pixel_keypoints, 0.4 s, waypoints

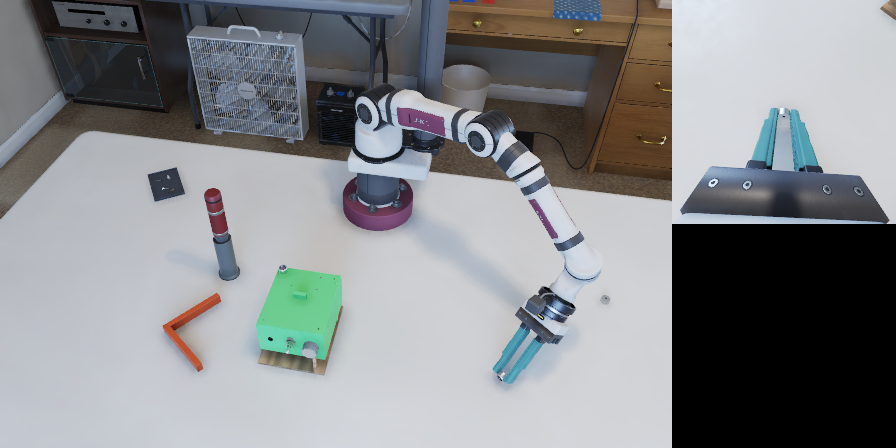R 313 273 1163, -49 83 26, -55 -53 65, 17. Camera 1787, -3 -73 -68

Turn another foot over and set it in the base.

R709648525673730507661712502
